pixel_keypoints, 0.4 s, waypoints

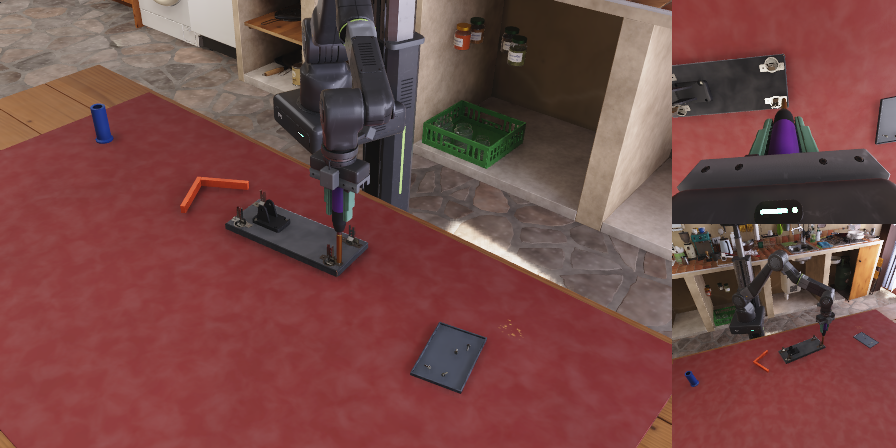R 6 -26 1434, 0 82 58, 83 33 -46, 30. Base. Camera 971, 0 -81 -59

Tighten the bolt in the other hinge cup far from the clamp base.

R503406502498481497506485507 B500500500
